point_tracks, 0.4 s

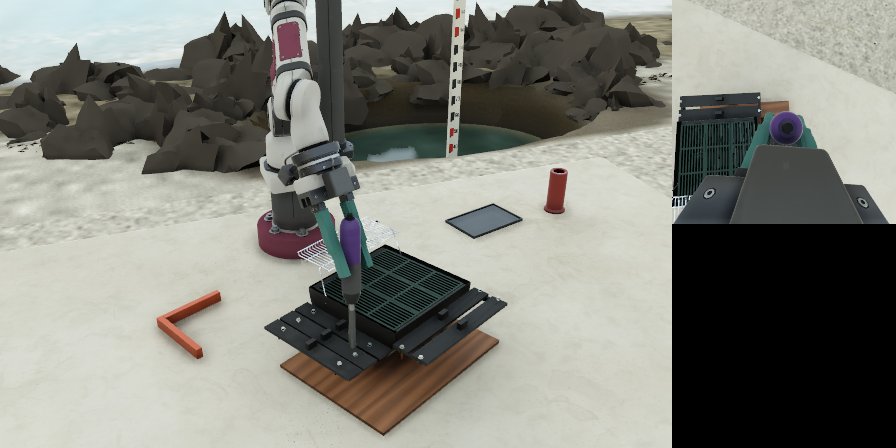R 25 57 1012, 33 94 5, -80 30 -52, 29. Camera 773, -3 -88 -47
0: (325.2, 182.8, 1.006)
1: (366.4, 257.5, 1.025)
2: (339.1, 269.1, 1.000)

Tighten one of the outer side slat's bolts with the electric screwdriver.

0: (312.1, 189.5, 0.992)
1: (344.8, 269.4, 1.001)
2: (332.7, 274.1, 0.991)
